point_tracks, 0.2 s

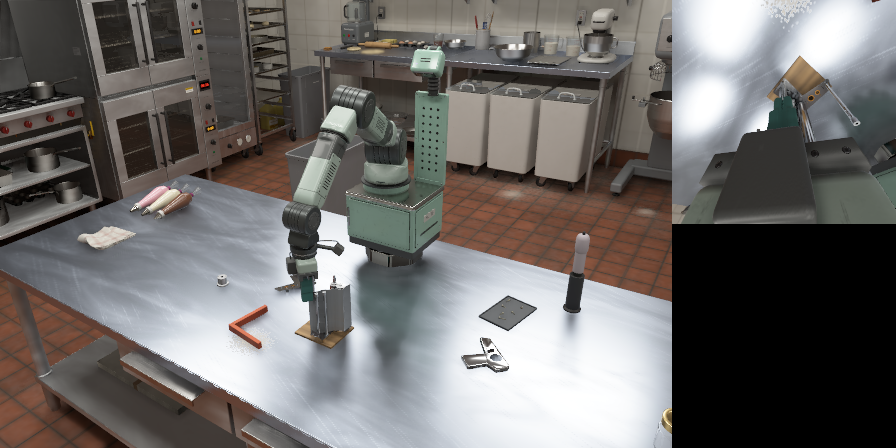R -75 187 1493, 4 90 43, -23 -41 88, 0. Camera 947, -4 -90 -43
0: (303.3, 254.2, 1.442)
1: (306.8, 296.9, 1.484)
2: (305.3, 292.8, 1.502)

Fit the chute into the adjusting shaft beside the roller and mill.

0: (302.4, 254.5, 1.441)
1: (306.1, 297.1, 1.484)
2: (304.6, 293.0, 1.501)
